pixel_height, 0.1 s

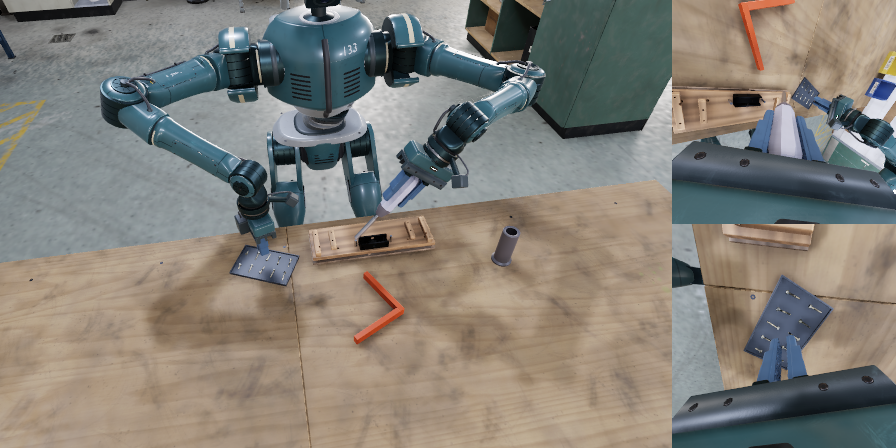R -190 754 688, 0 100 0, 46 0 -89, 10. L 114 601 686, -59 80 -9, -79 -60 -13, 29. Base. Camera 819, -1 70 71, 100 2 0

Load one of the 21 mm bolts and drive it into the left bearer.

R266248061500464500501 L394196220500500500471 B500500500
